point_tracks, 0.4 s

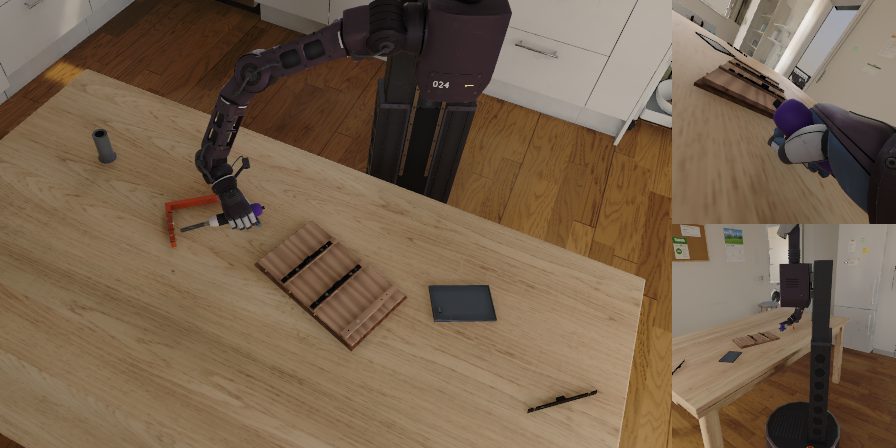R -210 13 1505, 30 78 55, 40 42 -81, 0, tips 30 51 88, 17 30 65, 5 28 63, -7 25 61, -18 24 57. Base. Camera 1208, 6 -62 -79
0: (233.5, 189.5, 1.439)
1: (250.9, 226.3, 1.513)
2: (253.2, 229.7, 1.497)
3: (0.030, 0.051, 0.088)
4: (0.017, 0.030, 0.065)
5: (0.005, 0.028, 0.063)
6: (-0.007, 0.025, 0.061)
7: (-0.018, 0.024, 0.057)
base: (0.000, 0.000, 0.000)

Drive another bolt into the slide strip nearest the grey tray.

0: (232.0, 190.6, 1.438)
1: (249.6, 227.4, 1.512)
2: (251.8, 230.7, 1.496)
3: (0.028, 0.061, 0.082)
4: (0.017, 0.038, 0.043)
5: (0.005, 0.037, 0.040)
6: (-0.008, 0.034, 0.038)
7: (-0.018, 0.033, 0.037)
